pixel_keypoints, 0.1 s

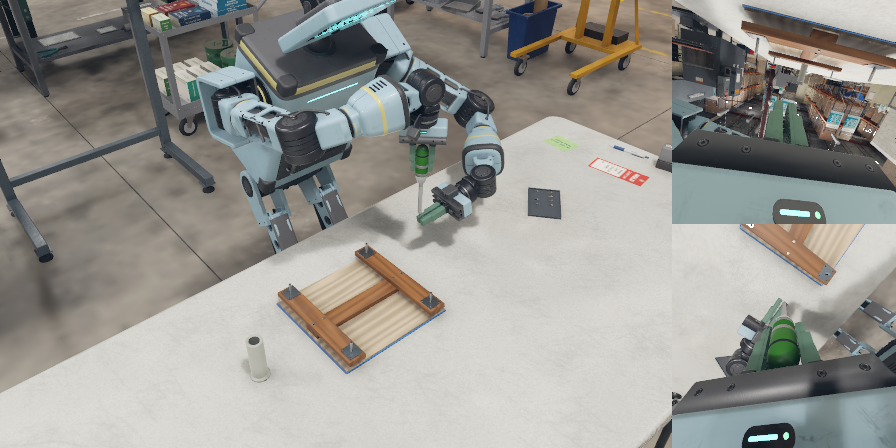R 213 -145 1534, 4 79 61, -99 -6 16, 31. L 231 -13 1640, -83 50 -25, 52 50 -70, 5. Base. Camera 1122, -4 -80 -60

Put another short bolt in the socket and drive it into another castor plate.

R586346500588411501580410498 L620458500589496498581486502 B500500500
